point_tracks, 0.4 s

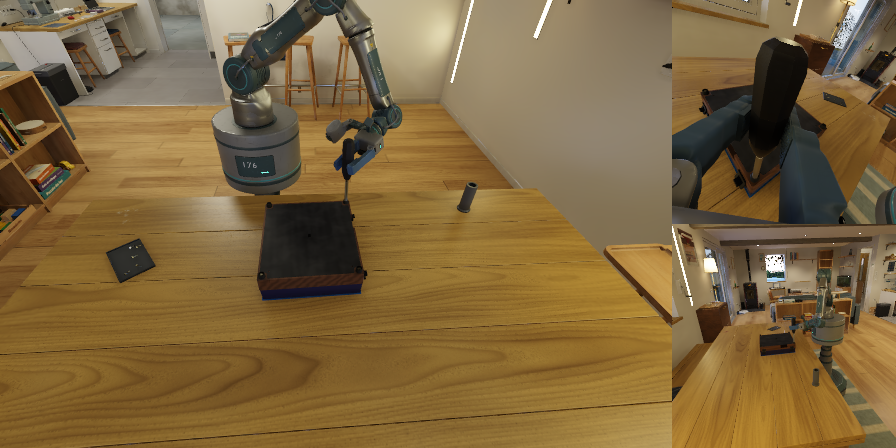R 11 -175 911, -63 69 -36, -76 -43 49, 31. Base. Camera 1467, 2 -75 -67
0: (362.6, 139.9, 0.954)
1: (345.3, 166.9, 0.898)
2: (332.1, 161.1, 0.923)
base: (0.000, 0.000, 0.000)

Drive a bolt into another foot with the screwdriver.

0: (362.5, 140.1, 0.954)
1: (341.0, 165.5, 0.907)
2: (335.8, 163.1, 0.917)
